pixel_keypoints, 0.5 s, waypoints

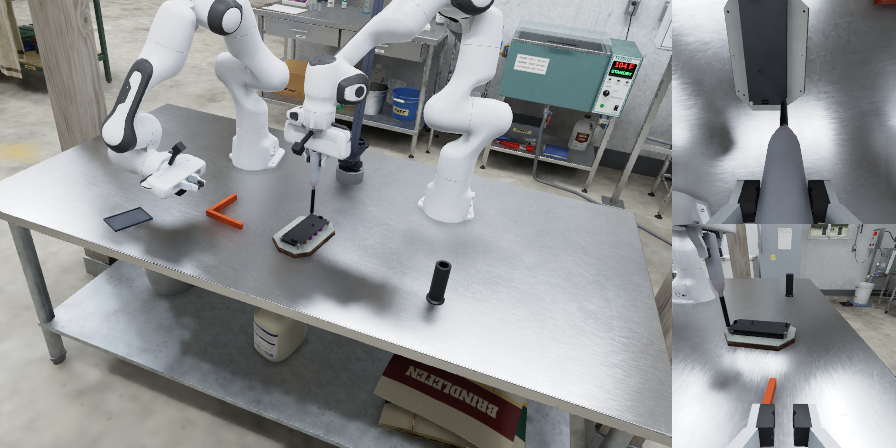R -395 -112 1445, 91 37 -18, -36 48 -80, 12. L -58 -182 1441, -9 84 53, -86 -34 39, 32. Camera 842, 8 -84 -54

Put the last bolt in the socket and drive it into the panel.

R326418500365437500358444500 L482347502476404498481407506
